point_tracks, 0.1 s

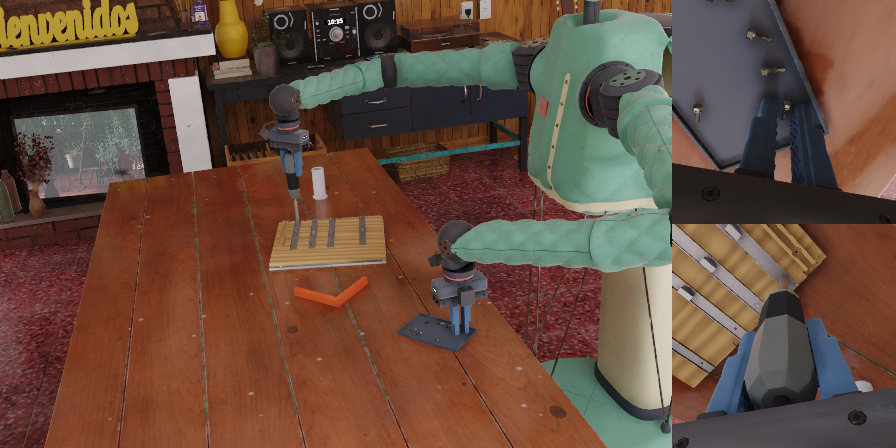R -125 -155 2210, 8 92 39, -83 -16 54, 34. L 272 226 1668, 9 92 39, 96 -18 22, 11. Camera 1659, -8 -92 -39
0: (287.3, 129.7, 2.163)
1: (299.1, 170.7, 2.195)
2: (284.4, 168.5, 2.225)
10: (458.1, 277.8, 1.621)
11: (465.9, 324.9, 1.672)
12: (452.6, 328.0, 1.665)

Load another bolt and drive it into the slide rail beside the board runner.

0: (287.5, 131.1, 2.165)
1: (294.7, 171.4, 2.206)
2: (289.2, 170.6, 2.217)
10: (458.1, 277.7, 1.622)
11: (465.8, 324.9, 1.672)
12: (452.6, 327.9, 1.665)
